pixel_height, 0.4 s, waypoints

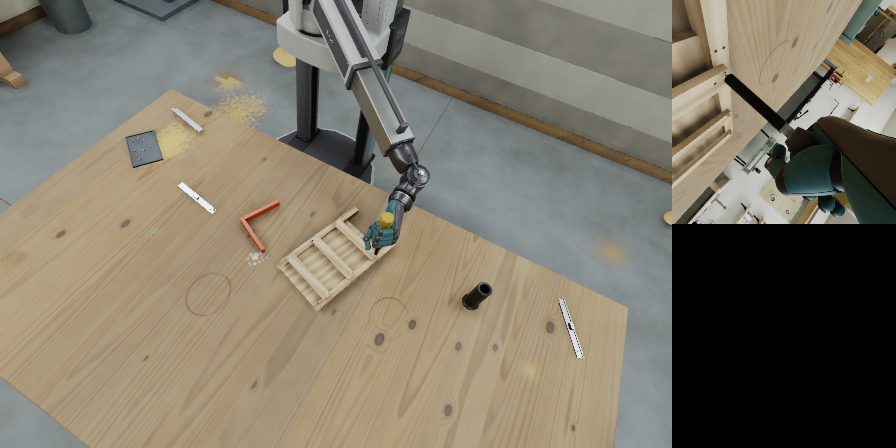R 126 804 466, -93 11 -35, 36 16 -92, 0, tips 36 65 102, 19 32 74, 5 29 74, -9 26 68, -20 27 68. Base. Camera 943, 6 84 54, 100 -7 0

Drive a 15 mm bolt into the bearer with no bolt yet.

R360240136500500501500t498503499i501500494r500501491l502501486
